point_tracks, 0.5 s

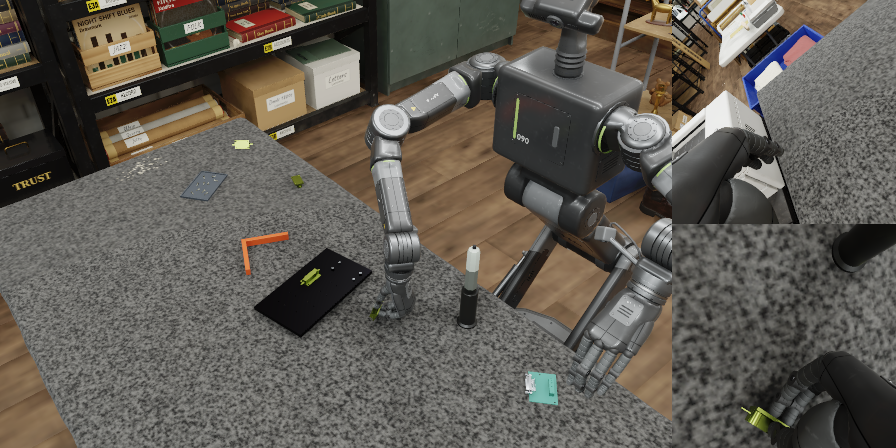R 108 202 1567, -60 46 66, 73 66 20, 1, tips 15 39 123, 23 55 124, 6 56 124, -10 43 56, -22 41 51. L 423 223 1045, 6 78 62, 80 -41 44, 96, tips 15 12 123, 21 -106 124, 4 -106 125, -13 -107 122, -28 -104 102. Base. Camera 1155, -5 -79 -61
0: (413.1, 286.7, 1.489)
1: (376.6, 303.7, 1.565)
2: (382.9, 309.3, 1.569)
3: (0.015, 0.039, 0.123)
4: (0.023, 0.055, 0.124)
5: (0.006, 0.056, 0.124)
6: (-0.010, 0.043, 0.056)
7: (-0.022, 0.041, 0.051)
10: (612.3, 308.9, 0.970)
11: (618.6, 343.5, 1.070)
12: (574.3, 379.7, 1.019)
13: (0.015, 0.012, 0.123)
14: (0.021, -0.106, 0.124)
15: (0.004, -0.106, 0.125)
16: (-0.013, -0.107, 0.122)
17: (-0.028, -0.104, 0.102)
base: (0.000, 0.000, 0.000)

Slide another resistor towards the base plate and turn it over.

0: (416.9, 288.3, 1.489)
1: (380.0, 305.1, 1.565)
2: (387.1, 311.3, 1.570)
3: (0.016, 0.038, 0.123)
4: (0.023, 0.058, 0.124)
5: (0.006, 0.058, 0.125)
6: (-0.011, 0.043, 0.056)
7: (-0.021, 0.041, 0.052)
10: (612.5, 309.4, 0.970)
11: (618.7, 343.8, 1.070)
12: (574.4, 380.1, 1.019)
